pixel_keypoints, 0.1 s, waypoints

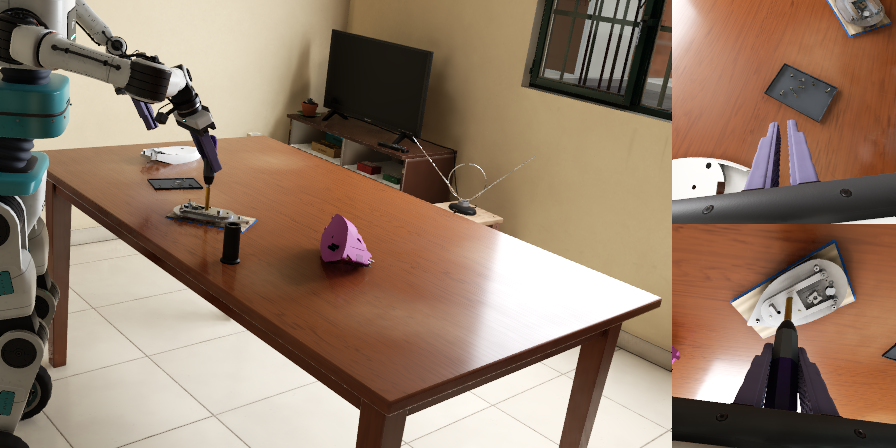R -328 -157 2116, 26 79 56, -61 -32 72, 29. L -571 -306 2464, 41 91 7, -41 25 -87, 11. Base. Camera 726, 12 -94 -32

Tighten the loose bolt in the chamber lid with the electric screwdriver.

R361357501380417503372411499 L300300500313353500319351500 B500500500
